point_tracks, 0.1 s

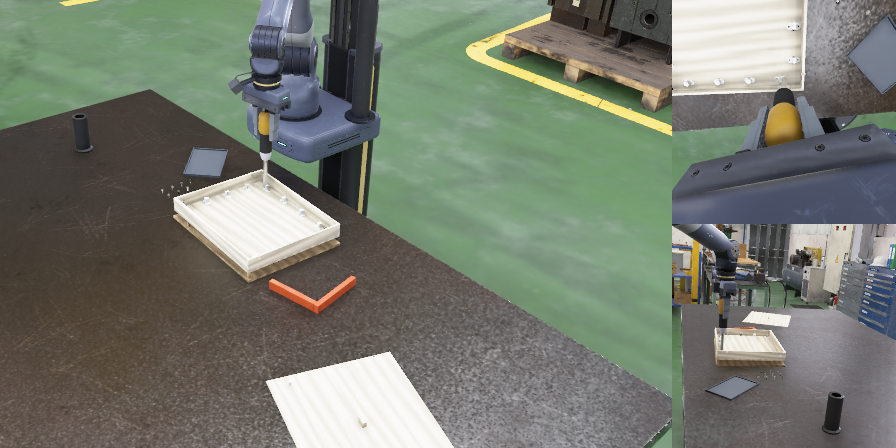R -168 -219 1971, -6 84 54, -81 -36 47, 36. Base. Camera 1062, 5 -84 -54
0: (265.5, 84.7, 1.906)
1: (273.8, 135.1, 1.958)
2: (255.9, 127.9, 1.984)
base: (0.000, 0.000, 0.000)

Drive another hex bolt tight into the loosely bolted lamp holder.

0: (265.5, 86.1, 1.908)
1: (268.1, 134.0, 1.968)
2: (261.7, 131.5, 1.978)
